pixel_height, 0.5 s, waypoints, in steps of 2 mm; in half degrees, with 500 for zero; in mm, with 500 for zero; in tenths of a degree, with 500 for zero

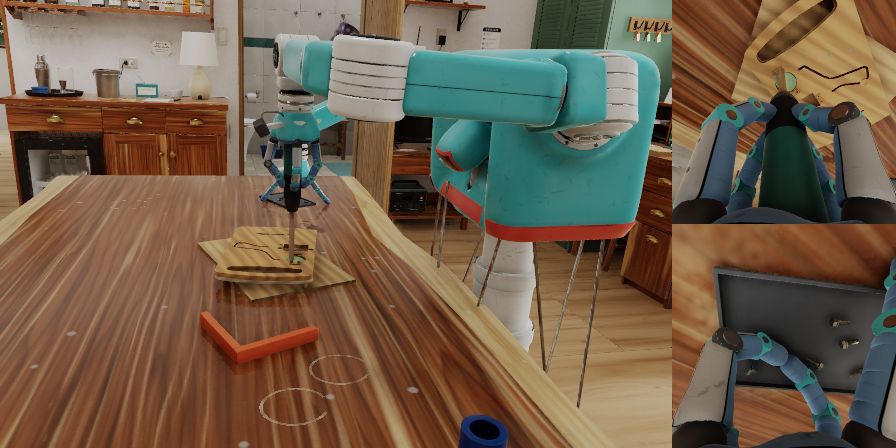R -95 405 1463, 0 100 1, -3 -1 100, 0, tips 0 -6 110, 92 0 112, 0 6 110, -90 0 114. L -66 217 924, -1 100 5, -98 0 -19, 21, tips 0 17 122, 17 0 122, 0 -17 122, -18 0 122. Base. Camera 1166, 1 30 95, 100 -5 0

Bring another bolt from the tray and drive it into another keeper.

R295198386500500500500t500501500i497500502m500499500r504500502 L292180475500500500485t502477485i464496472m508537470r536497468 B500500500
